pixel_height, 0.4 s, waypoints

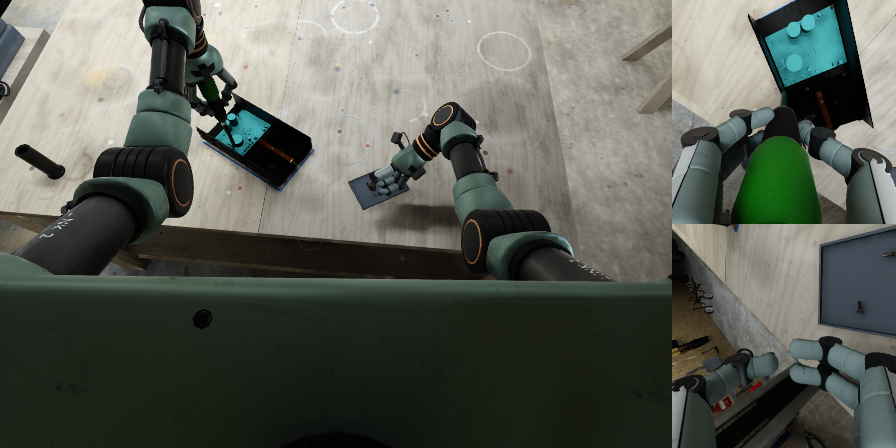R 95 731 375, -64 71 -29, 65 70 28, 8, tips 0 -13 129, 12 12 131, -12 12 131. L -275 595 526, -4 100 -1, 86 4 50, 20, tips 0 19 145, 12 -16 146, -12 -19 146. Base. Camera 830, 0 93 36, 100 0 0

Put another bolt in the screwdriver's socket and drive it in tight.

R372188098500500500499t500500500i500500500m500500500 L215102234500500500486t500470484i500523490m500527488 B498499499
